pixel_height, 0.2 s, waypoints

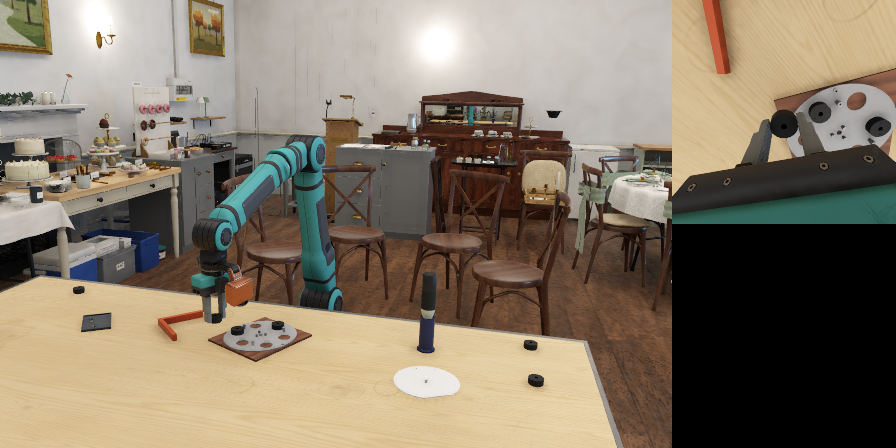R -314 598 1458, 0 100 0, 67 0 75, 35. Base. Camera 671, 0 23 97, 100 -2 0

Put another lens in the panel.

R235323062500496499496
